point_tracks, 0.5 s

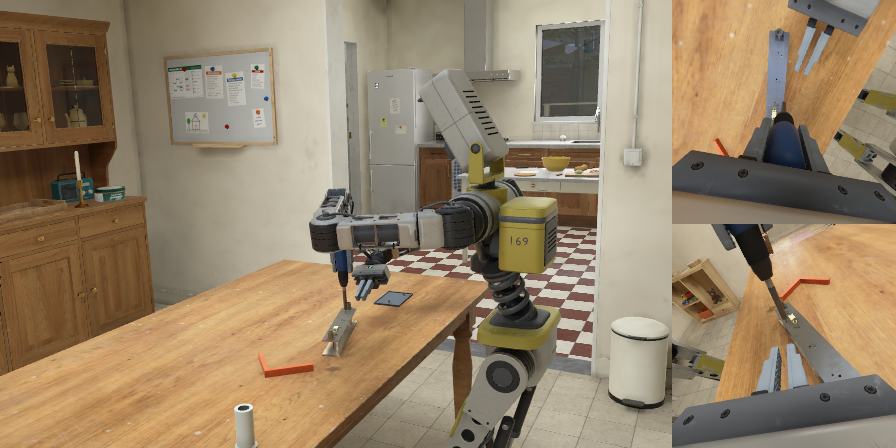R 78 223 1990, -36 62 -69, -86 7 51, 10. L 20 129 1885, 8 96 28, 94 3 -34, 36. Base. Camera 1481, -4 -98 -19
0: (372.6, 268.9, 2.074)
1: (364.4, 295.0, 1.983)
2: (356.0, 295.1, 1.998)
10: (338.7, 228.0, 1.851)
11: (350.8, 267.6, 1.876)
12: (332.8, 266.6, 1.895)
base: (0.000, 0.000, 0.000)

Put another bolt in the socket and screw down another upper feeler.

0: (378.1, 259.0, 2.126)
1: (370.7, 289.7, 2.055)
2: (367.3, 292.4, 2.081)
10: (336.6, 236.7, 1.864)
11: (345.6, 277.0, 1.881)
12: (330.7, 276.0, 1.897)
